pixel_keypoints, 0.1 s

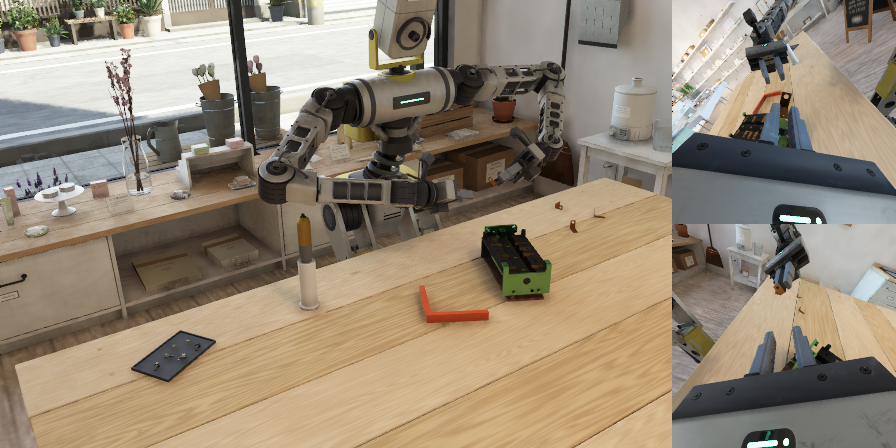R 316 -68 1627, 79 1 62, 61 -19 -77, 25. L 432 -117 1718, -76 46 -46, -25 46 85, 13. Base. Camera 760, -5 -92 -40

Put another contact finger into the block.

R591457504621459501631451504 L689406500658433495663427501 B500500500
